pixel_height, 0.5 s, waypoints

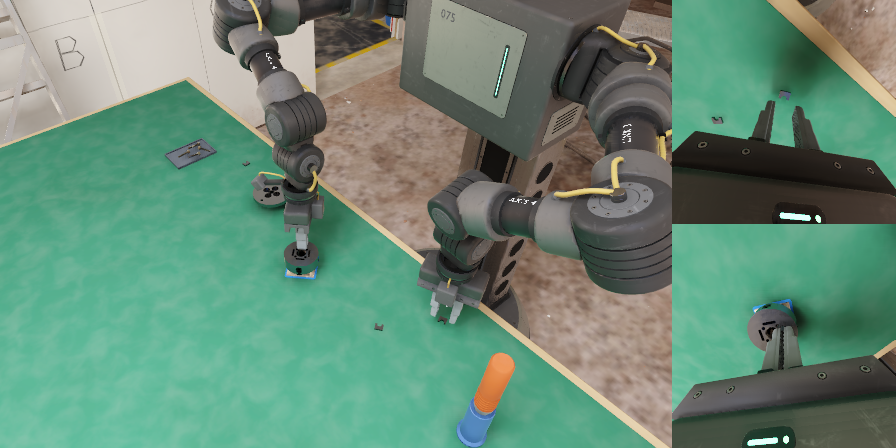R -69 767 718, -1 100 -6, 10 7 99, 3. L 203 786 554, 0 100 0, 89 0 -46, 26. Base. Camera 827, 0 71 71, 100 0 0

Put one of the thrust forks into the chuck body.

R301242057508500500497 L444311042 B500500500
